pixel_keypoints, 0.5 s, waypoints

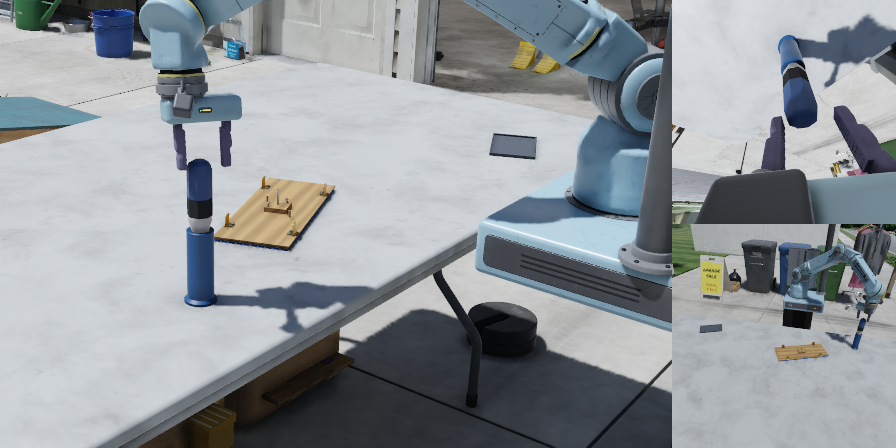R -205 -87 1451, 2 98 22, 93 -10 35, 50. Base. Camera 680, 4 -93 -37

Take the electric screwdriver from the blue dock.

R346320512326452512375445512
